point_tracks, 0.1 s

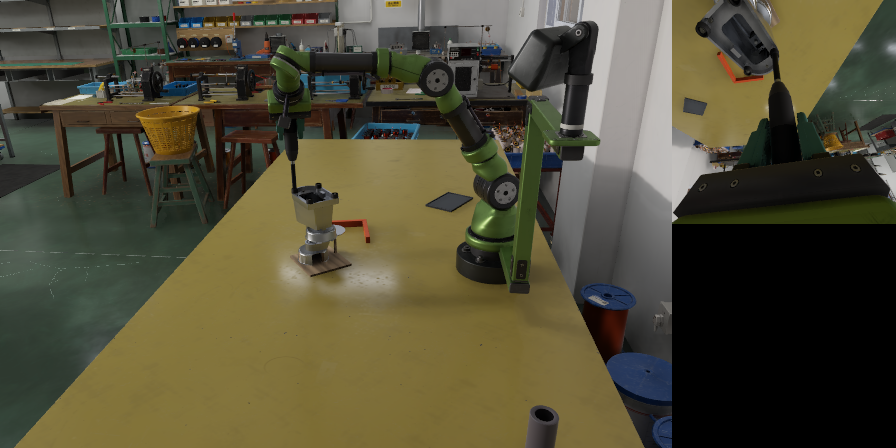R -111 -222 1301, -5 52 85, -99 8 -10, 37. Camera 648, -4 -92 -39
0: (288.0, 95.6, 1.199)
1: (301.1, 130.7, 1.304)
2: (277.7, 132.2, 1.298)

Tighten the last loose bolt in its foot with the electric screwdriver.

0: (287.8, 97.8, 1.200)
1: (293.6, 133.0, 1.304)
2: (285.3, 133.6, 1.302)
